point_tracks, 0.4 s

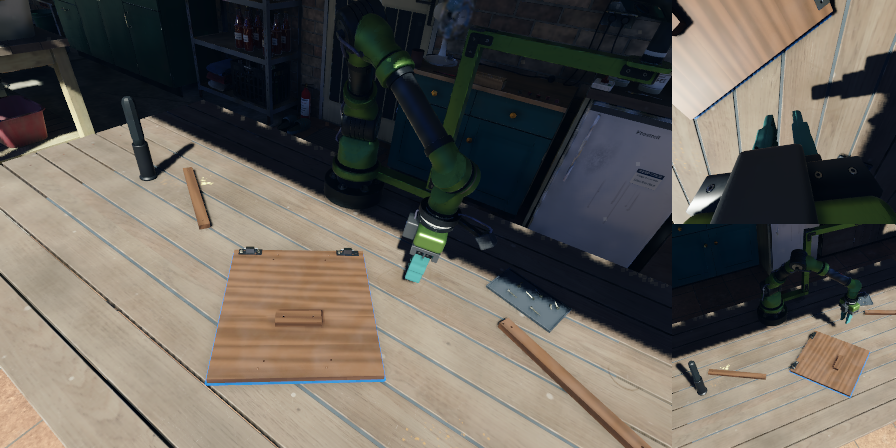R 154 88 715, -15 75 64, 34 -57 75, 24. Camera 593, 8 -78 -62
0: (434.3, 221.4, 0.638)
1: (412.4, 276.0, 0.699)
2: (416.5, 260.9, 0.732)

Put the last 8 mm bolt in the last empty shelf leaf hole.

0: (483.5, 228.7, 0.639)
1: (459.8, 283.8, 0.698)
2: (460.6, 268.0, 0.731)
